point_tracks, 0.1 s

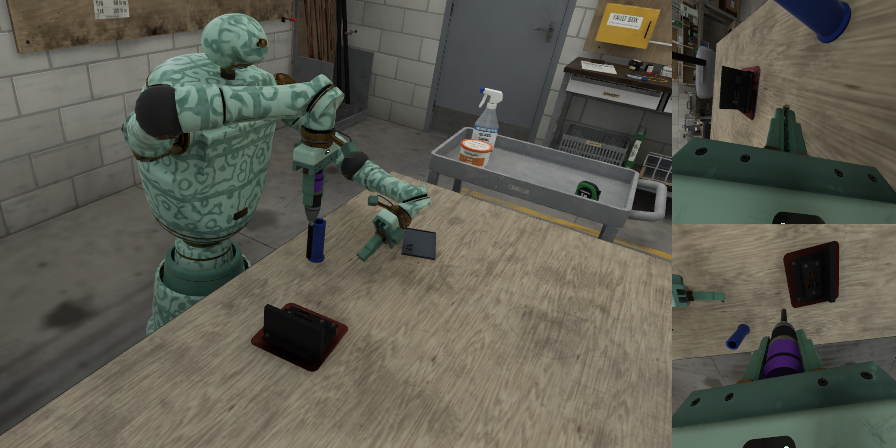R -48 -60 1078, -9 86 50, -45 42 -79, 35. L 72 81 1311, -67 71 -23, 24 49 84, 3. Base. Camera 784, 9 -86 -50
0: (316.2, 141.7, 1.018)
1: (318.3, 190.1, 1.099)
2: (305.8, 199.7, 1.056)
10: (392.8, 221.6, 1.338)
11: (363.9, 256.4, 1.320)
12: (362.2, 252.5, 1.301)
base: (0.000, 0.000, 0.000)

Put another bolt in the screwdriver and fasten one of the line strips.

0: (318.0, 139.6, 1.025)
1: (319.8, 188.9, 1.102)
2: (307.8, 196.0, 1.068)
10: (385.2, 226.7, 1.333)
11: (352.9, 257.4, 1.302)
12: (353.8, 254.7, 1.284)
